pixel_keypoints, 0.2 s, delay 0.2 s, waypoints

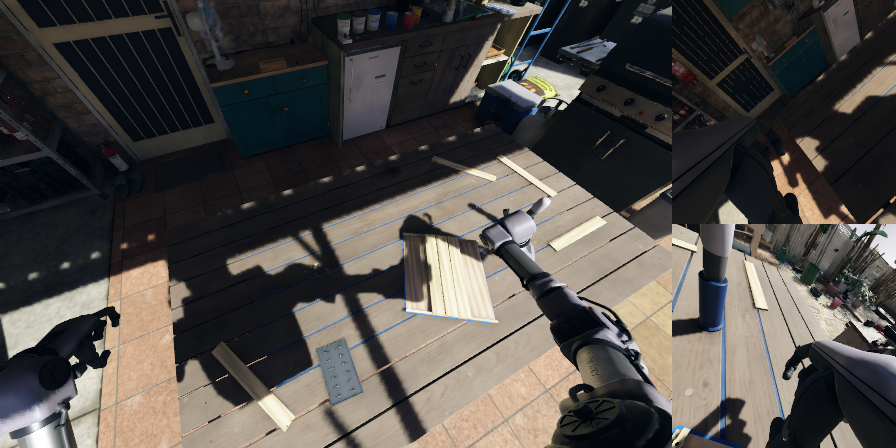R 605 117 861, -9 48 87, 95 30 -6, 30, tips 15 15 108, 24 77 110, 5 43 74, -11 40 66, -27 38 59. L -520 268 558, 0 56 83, 31 79 -53, 30, tips 16 -16 109, 24 -77 110, 5 -44 74, -11 -40 66, -27 -38 60. Base. Head -28 56. Camera 1600, 0 -56 -83

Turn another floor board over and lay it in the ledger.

R692527502656544502673552501t500500501i500500500m500501499r500500500l500500500 L227656497274686501277657494t500500500i500500500m500500500r500500500l500499500 B498489500 E501500
